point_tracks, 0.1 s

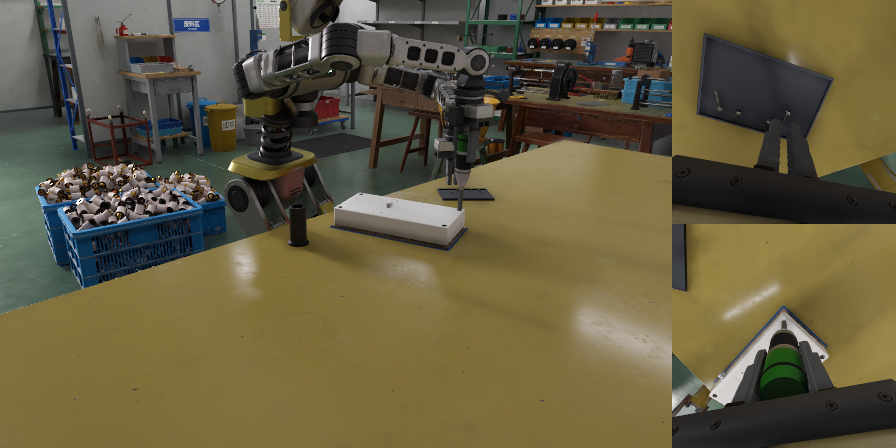R 299 -161 1261, 0 93 36, 46 32 -83, 36. L 341 -128 1586, 0 94 35, -100 3 -8, 10. Base. Camera 490, 0 -93 -36
0: (467.9, 101.6, 1.218)
1: (455.7, 151.3, 1.285)
2: (471.6, 156.4, 1.238)
10: (454.7, 138.8, 1.543)
11: (446.6, 179.5, 1.585)
12: (456.4, 179.2, 1.587)
base: (0.000, 0.000, 0.000)

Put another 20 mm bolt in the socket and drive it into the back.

0: (467.6, 104.0, 1.220)
1: (456.9, 154.0, 1.282)
2: (469.9, 158.2, 1.244)
10: (454.8, 138.9, 1.543)
11: (446.6, 179.6, 1.585)
12: (456.5, 179.3, 1.587)
